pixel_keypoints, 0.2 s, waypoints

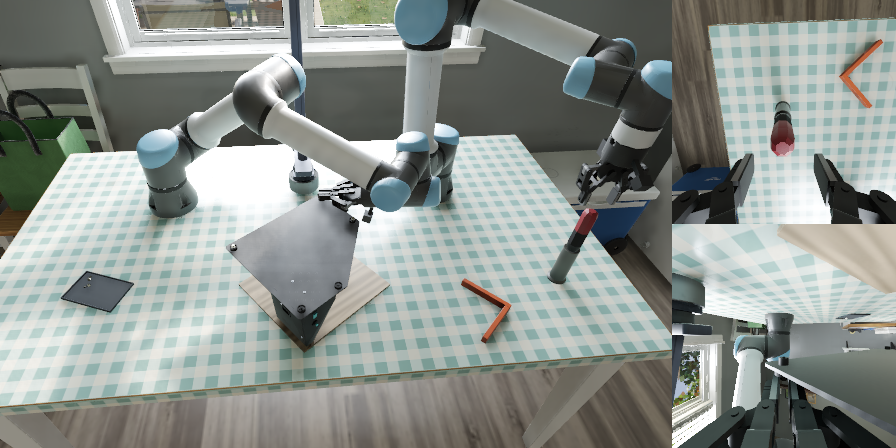R -23 -81 1156, -95 -1 32, -24 66 -71, 8. L 596 -63 965, -1 73 68, -100 3 -5, 60. Camera 1638, 1 -74 -67

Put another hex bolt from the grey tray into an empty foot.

R533453501493447506488462496 L785390500743458500777457500
